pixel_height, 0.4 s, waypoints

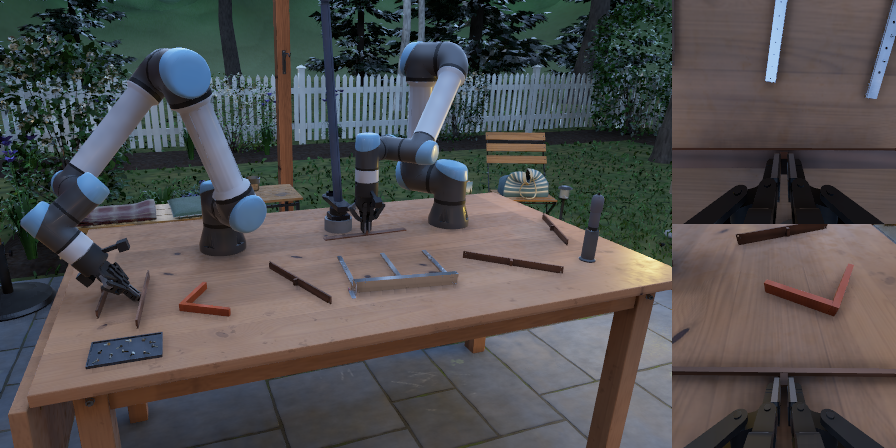R -522 583 1163, 62 76 16, 26 0 -97, 7. L 103 538 1567, 1 100 -1, -94 1 -35, 7. Camera 612, 0 32 95, 100 -1 0

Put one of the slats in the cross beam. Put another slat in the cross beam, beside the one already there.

R129290029500500500493 L371227081500571500493
